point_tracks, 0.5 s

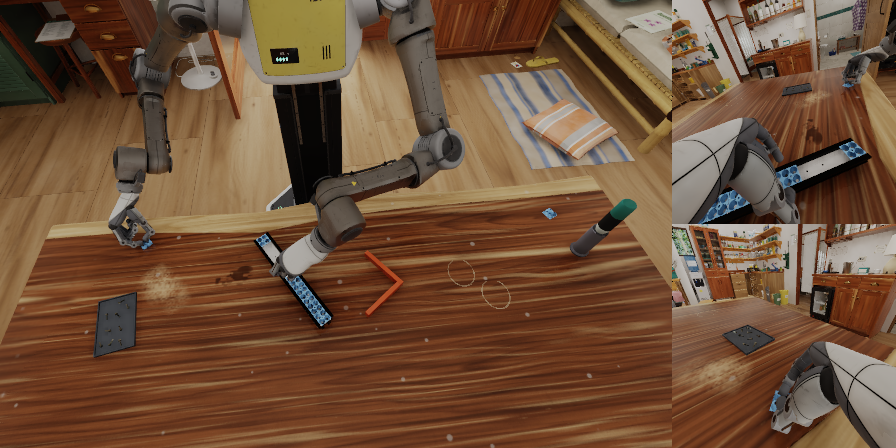R -555 53 1008, 42 79 45, -73 59 -35, 0, tips 18 41 122, 20 59 124, 7 49 68, -11 47 60. L -115 102 895, -19 31 93, 78 -53 34, 24, tips 15 -23 122, 17 -79 124, 7 -47 80, -11 -44 71. Base. Camera 869, -2 -56 -83
0: (113.7, 207.7, 0.954)
1: (146.3, 239.1, 1.011)
2: (139.9, 243.3, 1.004)
3: (0.018, 0.041, 0.122)
4: (0.020, 0.059, 0.124)
5: (0.007, 0.049, 0.068)
6: (-0.011, 0.047, 0.060)
10: (294.0, 251.5, 0.783)
11: (297.3, 257.8, 0.902)
12: (283.3, 267.6, 0.887)
13: (0.015, -0.023, 0.122)
14: (0.017, -0.079, 0.124)
15: (0.007, -0.047, 0.080)
16: (-0.011, -0.044, 0.071)
base: (0.000, 0.000, 0.000)

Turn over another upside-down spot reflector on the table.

0: (111.3, 210.0, 0.933)
1: (144.0, 240.0, 1.005)
2: (137.6, 244.3, 0.998)
3: (0.020, 0.049, 0.120)
4: (0.021, 0.050, 0.119)
5: (0.007, 0.048, 0.068)
10: (294.1, 251.6, 0.783)
11: (297.4, 257.8, 0.902)
12: (283.2, 267.6, 0.887)
